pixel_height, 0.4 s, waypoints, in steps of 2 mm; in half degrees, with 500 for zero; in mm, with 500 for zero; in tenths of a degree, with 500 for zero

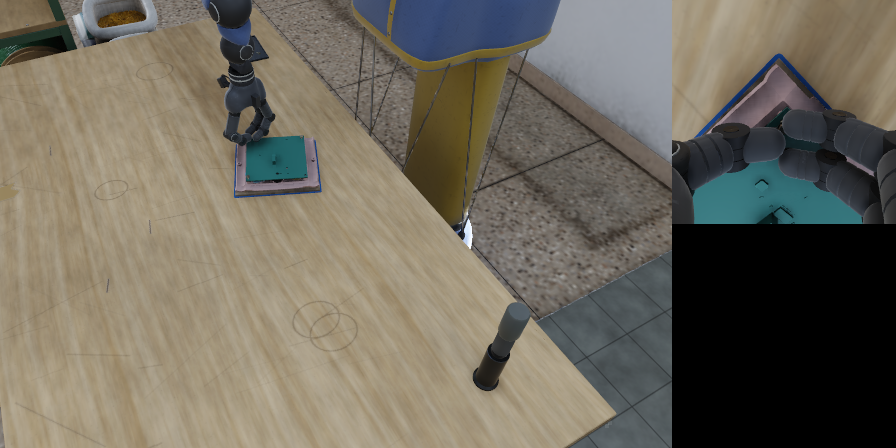R -214 887 1081, 0 100 0, 66 0 75, 0, tips 0 -11 159, 15 8 161, -15 7 160. Base. Camera 1696, 1 75 66, 100 -1 0

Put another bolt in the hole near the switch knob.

R250139403t500501499i500499500m500500500 B500500500
